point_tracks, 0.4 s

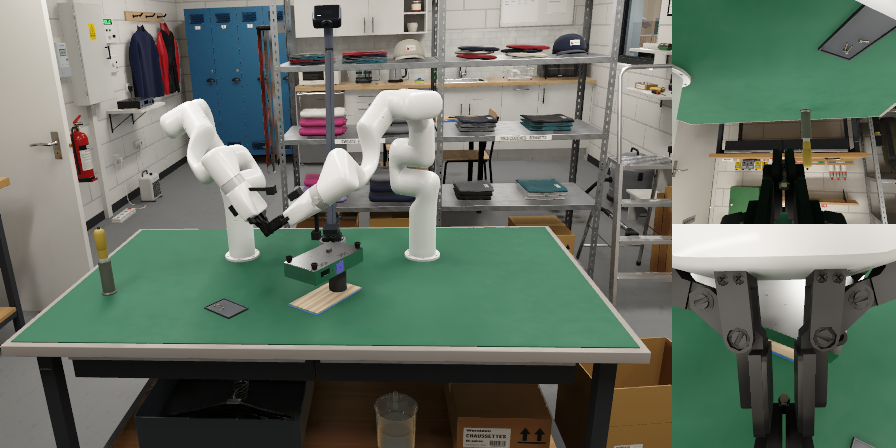R -212 11 1790, 60 80 11, -28 33 -90, 2. L -174 -4 1773, -79 47 39, -26 32 -91, 13. Camera 797, -3 -95 -32
0: (241.0, 195.0, 1.777)
1: (266.6, 225.5, 1.800)
2: (263.8, 227.9, 1.780)
10: (308.1, 202.5, 1.727)
11: (275.3, 223.3, 1.759)
12: (279.1, 219.9, 1.788)

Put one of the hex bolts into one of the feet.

0: (241.0, 195.0, 1.777)
1: (266.5, 225.5, 1.799)
2: (263.9, 227.7, 1.781)
10: (308.2, 202.5, 1.727)
11: (276.1, 222.7, 1.765)
12: (278.4, 220.6, 1.783)
